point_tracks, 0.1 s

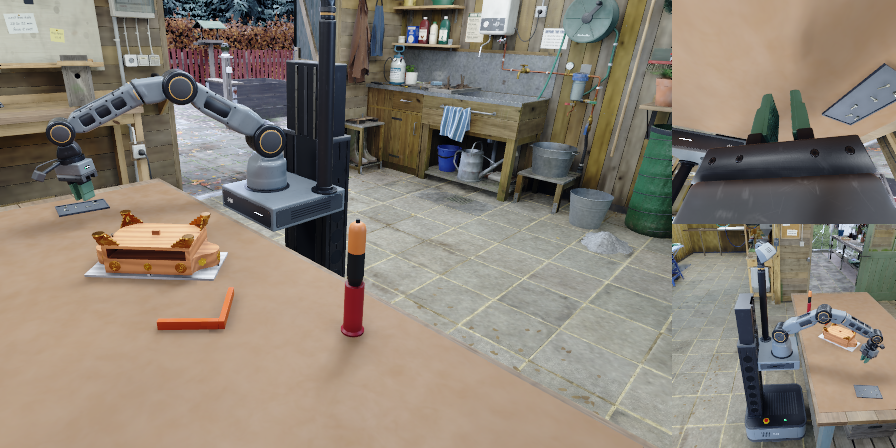R -738 -86 1311, 9 89 44, -95 -6 32, 18. Base. Camera 549, 3 -92 -39
0: (69.0, 154.4, 1.258)
1: (88.5, 194.0, 1.305)
2: (78.5, 193.4, 1.317)
base: (0.000, 0.000, 0.000)

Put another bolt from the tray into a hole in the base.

0: (69.6, 155.0, 1.303)
1: (88.8, 193.0, 1.352)
2: (80.0, 191.5, 1.370)
